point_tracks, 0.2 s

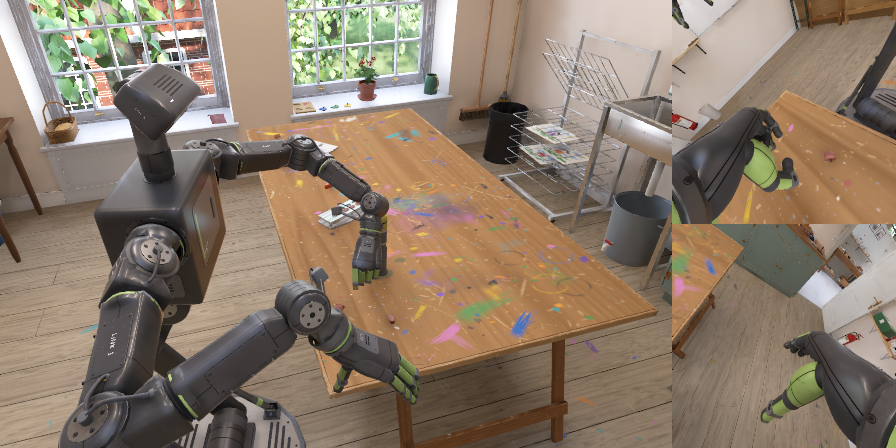R 63 269 790, 3 84 55, 100 -3 -1, 96, tips 15 -12 123, 21 106 124, 4 106 125, -13 107 122, -28 104 102. L 58 163 1323, -10 84 54, 14 -53 84, 21, tips 17 -22 106, 17 -72 108, 6 -44 74, -10 -40 66, -21 -39 59. Base. Camera 980, -3 -84 -55
0: (373.9, 333.4, 0.725)
1: (338.1, 385.4, 0.791)
2: (407.8, 383.6, 0.790)
3: (0.015, -0.012, 0.123)
4: (0.021, 0.106, 0.124)
5: (0.004, 0.106, 0.125)
6: (-0.013, 0.107, 0.122)
7: (-0.028, 0.104, 0.102)
10: (361.3, 246.6, 1.259)
11: (356.6, 276.9, 1.341)
12: (355.1, 286.2, 1.306)
13: (0.017, -0.022, 0.106)
14: (0.017, -0.072, 0.108)
15: (0.006, -0.044, 0.074)
16: (-0.010, -0.040, 0.066)
17: (-0.021, -0.039, 0.059)
base: (0.000, 0.000, 0.000)

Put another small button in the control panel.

0: (374.2, 333.7, 0.724)
1: (338.3, 385.6, 0.791)
2: (408.0, 383.9, 0.790)
10: (375.0, 256.2, 1.258)
11: (369.2, 285.8, 1.340)
12: (369.0, 295.5, 1.306)
13: (0.017, -0.021, 0.106)
